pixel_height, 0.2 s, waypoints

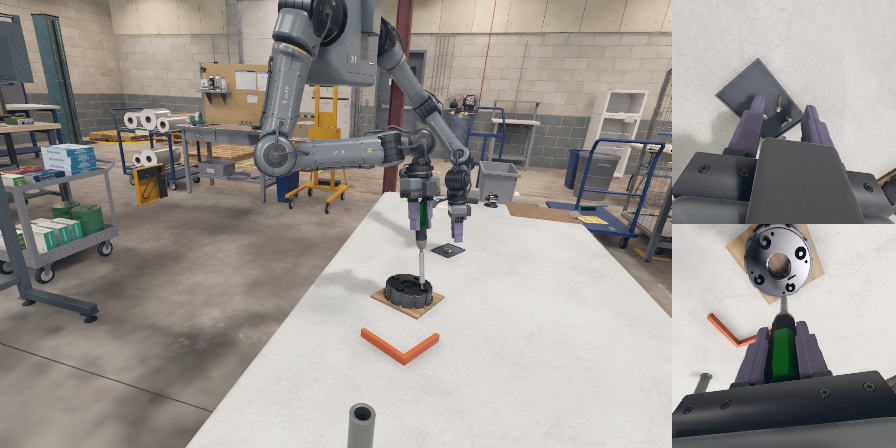R 233 321 901, 9 98 -19, 89 0 46, 28. L 457 483 1237, 11 99 -12, -13 -10 -99, 44. Base. Camera 549, 1 34 94, 100 -4 0

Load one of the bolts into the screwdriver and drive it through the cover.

R419224227500500500472 L456236066 B500500500
